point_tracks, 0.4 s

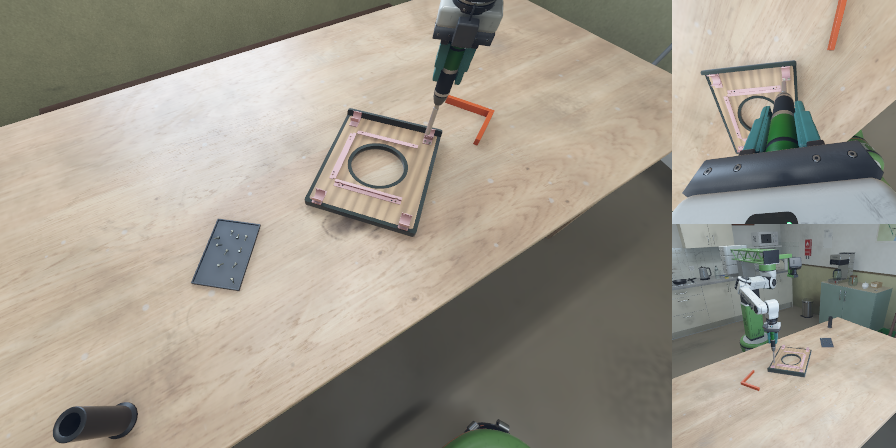R 216 -290 575, 2 46 89, 97 22 -14, 31. Base. Head -31 59. Camera 557, 0 -51 -86
0: (471.3, 3.0, 0.468)
1: (433.9, 70.2, 0.578)
2: (460.8, 74.2, 0.571)
base: (0.000, 0.000, 0.000)
head: (-0.546, 1.033)

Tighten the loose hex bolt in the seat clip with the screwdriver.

0: (470.6, 7.0, 0.472)
1: (441.6, 74.2, 0.581)
2: (452.3, 75.8, 0.578)
